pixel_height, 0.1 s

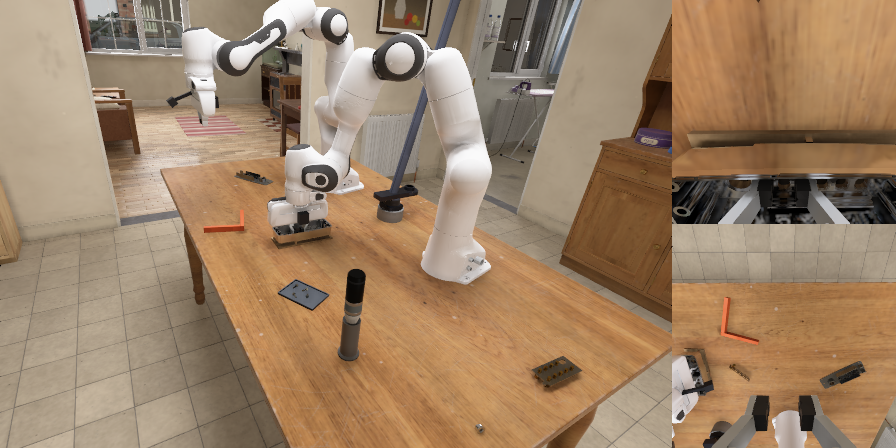R -435 301 1316, 0 100 0, -50 0 87, 24. L -88 596 1121, 0 100 0, 89 0 46, 17. Camera 630, 3 45 89, 100 -6 0

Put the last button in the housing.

R202120329 L297225047
